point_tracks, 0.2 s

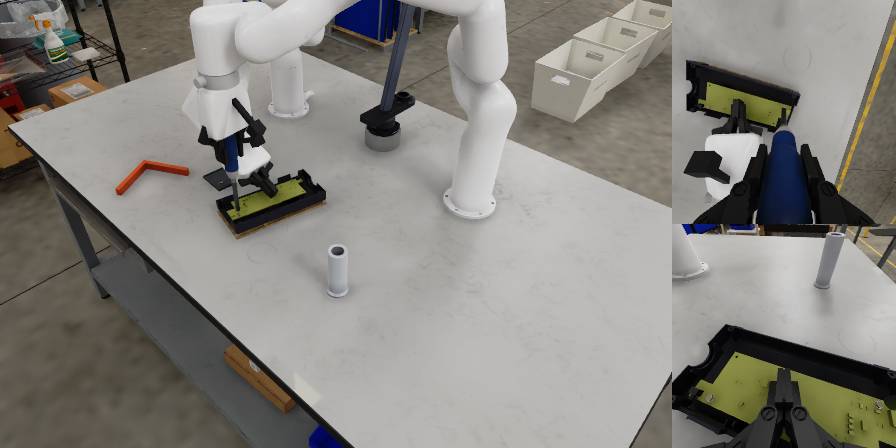R -161 -87 1256, 66 75 -6, -63 51 -59, 0. L -222 -156 1097, -2 75 66, -65 49 -58, 34. Camera 818, 0 -75 -66
0: (234.3, 149.0, 1.263)
1: (270.1, 184.3, 1.262)
2: (264.2, 188.2, 1.250)
10: (220.9, 94.8, 1.019)
11: (218.0, 153.0, 1.082)
12: (237.8, 142.4, 1.113)

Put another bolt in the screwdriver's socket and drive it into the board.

0: (234.5, 149.6, 1.266)
1: (270.2, 184.9, 1.264)
2: (264.3, 188.8, 1.253)
10: (220.8, 94.5, 1.018)
11: (224.3, 149.4, 1.091)
12: (231.7, 145.4, 1.103)
